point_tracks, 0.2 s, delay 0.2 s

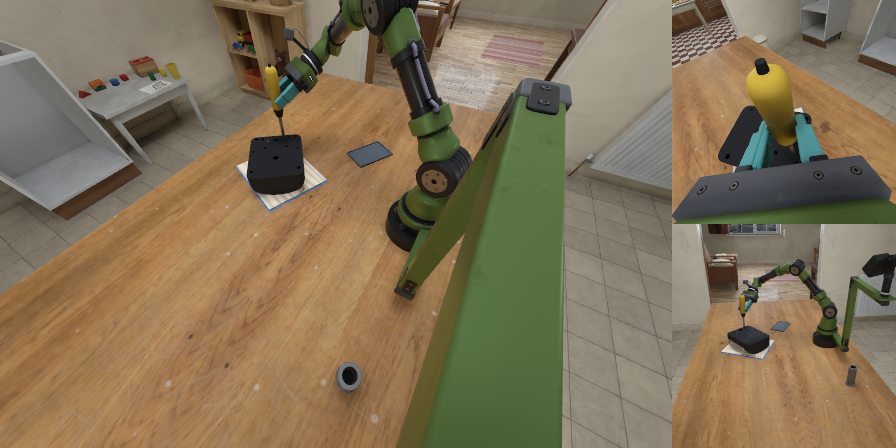R -172 -370 666, -74 64 18, -49 -71 51, 33. Camera 537, 0 -59 -81
0: (306.0, 67.5, 0.644)
1: (280.2, 102.5, 0.652)
2: (273.8, 94.9, 0.679)

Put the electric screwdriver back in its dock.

0: (304.8, 59.0, 0.631)
1: (277.0, 92.8, 0.645)
2: (274.2, 89.9, 0.655)
